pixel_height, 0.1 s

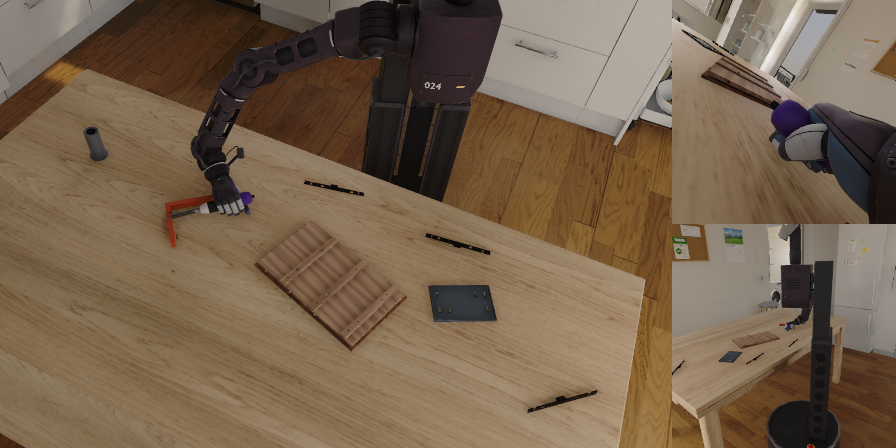R -175 1208 960, 34 87 -36, 28 -46 -84, 0, tips 31 55 86, 16 28 62, 5 27 61, -7 24 57, -19 27 49. Base. Camera 1208, 4 79 62, 100 -6 0

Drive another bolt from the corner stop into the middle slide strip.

R241216001500500500500t497506497i501510482m501511485r499512490l501508493
